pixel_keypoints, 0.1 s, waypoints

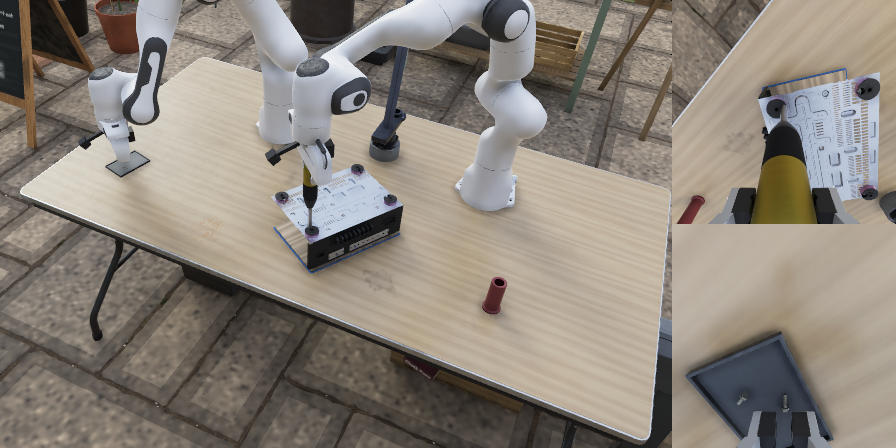R -677 -220 1928, -5 73 68, -44 -62 64, 10. L -61 -124 1483, -4 74 68, -34 -65 68, 37. Camera 1215, 5 -73 -68

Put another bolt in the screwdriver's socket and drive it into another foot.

R277346500286399498284389502 L475362501472421493476427510
